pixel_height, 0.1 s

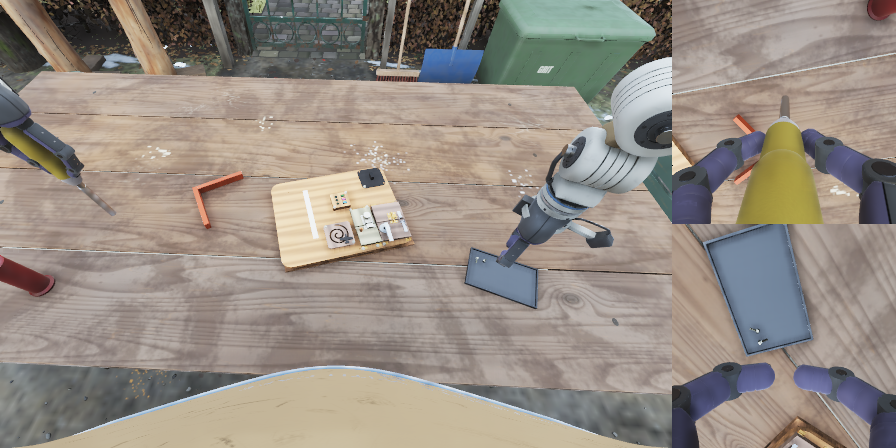R 326 479 248, 1 100 -1, -64 0 -76, 12, tips 0 -14 130, 0 14 131. L -438 333 319, 2 100 -1, -98 2 18, 22, tips 0 19 146, 0 -19 146. Base. Head 0 57. Camera 596, 0 84 54, 100 -1 0

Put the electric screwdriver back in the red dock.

R509251114500500501501t500499499i500499500 L062165268500500501485t500469484i500543473 B503521521 E500500
